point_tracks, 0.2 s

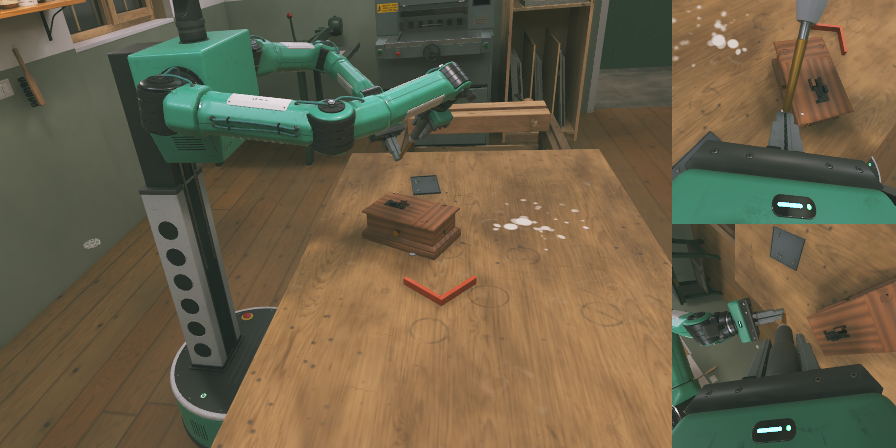R 238 -272 1461, -24 39 89, 42 87 -27, 35. L 194 -213 1618, 38 91 -17, -88 30 -37, 2. Base. Camera 801, -10 -87 -48
0: (436.5, 101.6, 1.354)
1: (414.6, 119.2, 1.468)
2: (423.6, 135.1, 1.453)
10: (381.5, 122.0, 1.639)
11: (393.8, 156.2, 1.614)
12: (399.6, 154.5, 1.622)
base: (0.000, 0.000, 0.000)

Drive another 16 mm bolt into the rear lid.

0: (435.5, 102.9, 1.360)
1: (414.4, 121.7, 1.472)
2: (421.7, 134.7, 1.460)
10: (381.5, 121.7, 1.638)
11: (394.1, 155.8, 1.612)
12: (399.5, 154.2, 1.620)
